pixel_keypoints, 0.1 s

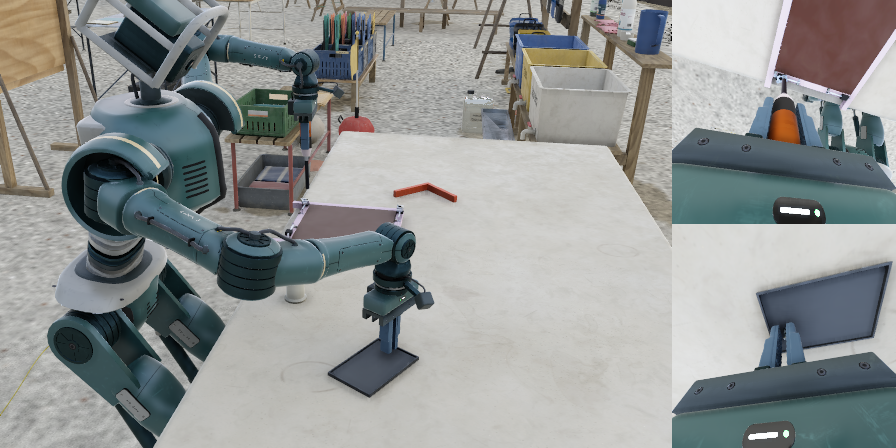R 99 223 1257, -1 91 41, -64 31 -70, 8. L -78 -214 1775, 0 91 41, -10 41 -91, 30. Base. Camera 738, 1 -91 -41

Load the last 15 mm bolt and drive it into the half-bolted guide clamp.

R554597502557675503546687500 L469310500469379508470375492
